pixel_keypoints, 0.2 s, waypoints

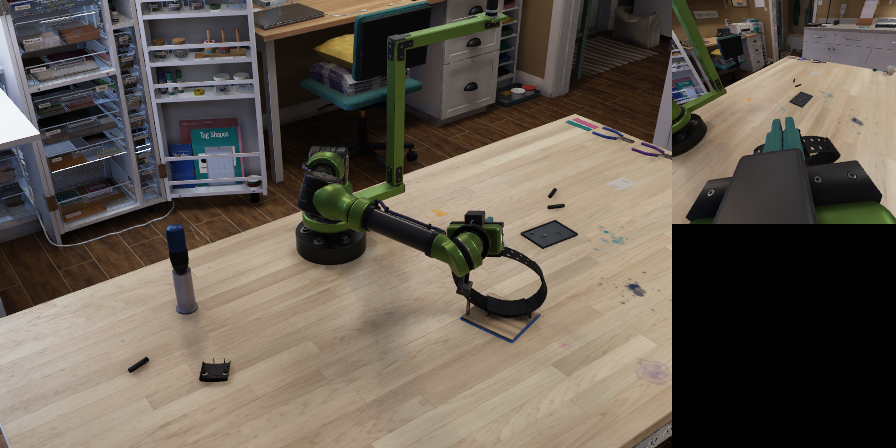R 286 2 1465, 36 -23 91, 93 2 -36, 6. Camera 1757, -3 -86 -52

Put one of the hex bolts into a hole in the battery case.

R635523500642500499653500501
